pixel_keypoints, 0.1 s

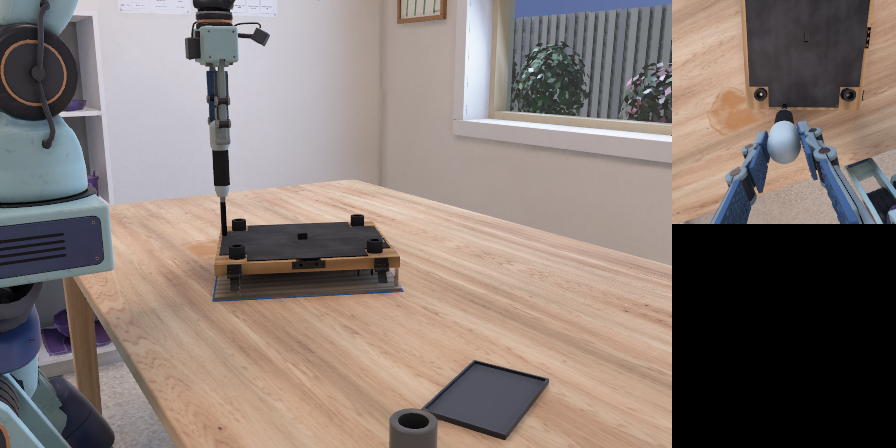R -212 -169 1200, 0 97 24, 38 22 -90, 35. Base. Camera 375, -1 -97 -24

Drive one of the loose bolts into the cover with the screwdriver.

R380263501381362497387366504 B500500500
